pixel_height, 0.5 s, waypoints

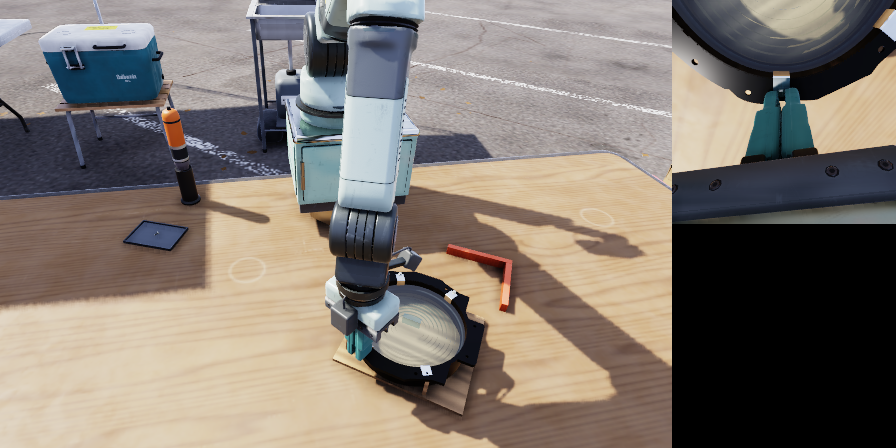R 47 525 368, 3 100 -2, 72 -4 -69, 6. Camera 591, 1 62 79, 100 -2 0

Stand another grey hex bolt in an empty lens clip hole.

R357339066501629500494
